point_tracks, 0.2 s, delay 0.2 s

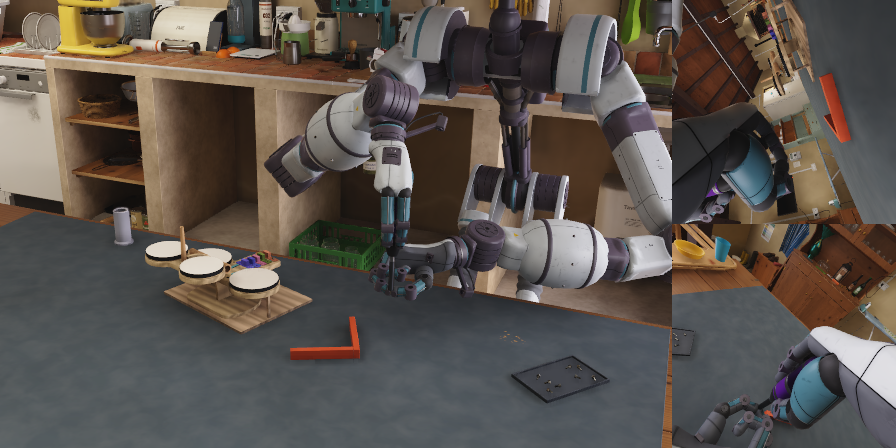R 107 18 1446, -2 93 37, -10 36 -93, 25, tips 22 34 153, 33 79 154, 9 80 154. L 103 128 1481, -40 46 -79, 91 31 -28, 0, tips 26 -50 133, 28 -66 135, 9 -55 81. Base. Camera 1547, 0 -93 -37
0: (396.4, 170.8, 1.402)
1: (393.6, 228.3, 1.467)
2: (392.7, 237.6, 1.425)
3: (0.022, 0.034, 0.153)
4: (0.033, 0.079, 0.154)
5: (0.009, 0.080, 0.154)
10: (410.3, 259.3, 1.576)
11: (394.6, 292.5, 1.479)
12: (384.8, 289.0, 1.484)
13: (0.026, -0.050, 0.133)
14: (0.028, -0.066, 0.135)
15: (0.009, -0.055, 0.081)
base: (0.000, 0.000, 0.000)

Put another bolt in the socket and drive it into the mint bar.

0: (396.4, 169.4, 1.400)
1: (393.5, 228.4, 1.459)
2: (392.9, 234.7, 1.431)
3: (0.025, 0.057, 0.146)
4: (0.032, 0.070, 0.151)
5: (0.009, 0.071, 0.150)
10: (410.9, 258.6, 1.576)
11: (395.1, 291.6, 1.478)
12: (385.3, 287.6, 1.483)
13: (0.025, -0.053, 0.132)
14: (0.029, -0.062, 0.133)
15: (0.009, -0.056, 0.079)
